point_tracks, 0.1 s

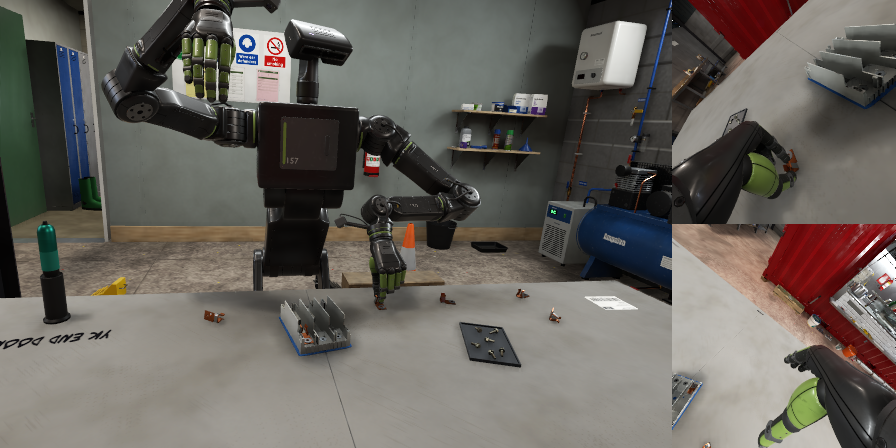R -191 -214 664, -6 96 26, 21 26 -94, 96, tips 15 -12 123, 21 106 124, 4 106 125, -13 107 122, -28 104 102. L 109 179 998, -5 97 25, -27 -26 93, 5, tips 15 -32 125, 16 -60 126, 6 -44 74, -10 -40 66, -21 -39 60. Base. Camera 441, 6 -97 -25
0: (218.9, 14.5, 0.633)
1: (221.9, 95.2, 0.719)
2: (218.0, 92.4, 0.609)
3: (0.015, -0.012, 0.123)
4: (0.021, 0.106, 0.124)
5: (0.004, 0.106, 0.125)
6: (-0.013, 0.107, 0.122)
7: (-0.028, 0.104, 0.102)
10: (382.6, 248.9, 0.968)
11: (376.7, 292.5, 1.009)
12: (380.4, 296.7, 0.986)
13: (0.015, -0.032, 0.125)
14: (0.016, -0.060, 0.126)
15: (0.006, -0.044, 0.074)
16: (-0.010, -0.040, 0.066)
17: (-0.021, -0.039, 0.060)
base: (0.000, 0.000, 0.000)

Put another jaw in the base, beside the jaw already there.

0: (218.9, 14.5, 0.633)
1: (221.9, 95.3, 0.718)
2: (218.1, 92.4, 0.609)
10: (382.6, 248.9, 0.968)
11: (377.1, 292.9, 1.007)
12: (380.1, 296.3, 0.989)
13: (0.015, -0.037, 0.125)
14: (0.017, -0.053, 0.126)
15: (0.006, -0.044, 0.073)
